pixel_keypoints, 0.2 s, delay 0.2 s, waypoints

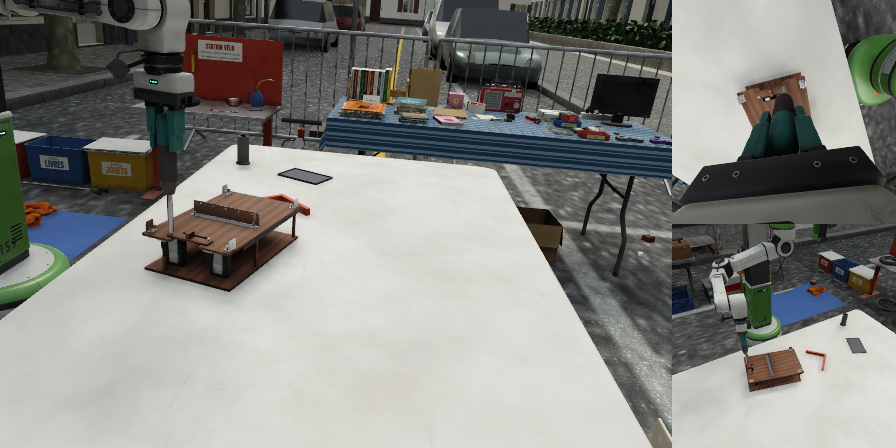R -302 -146 989, -7 93 36, -90 -21 38, 32. Base. Camera 1266, 7 -93 -36

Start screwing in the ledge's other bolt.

R328279502336382508327379496 B500500500
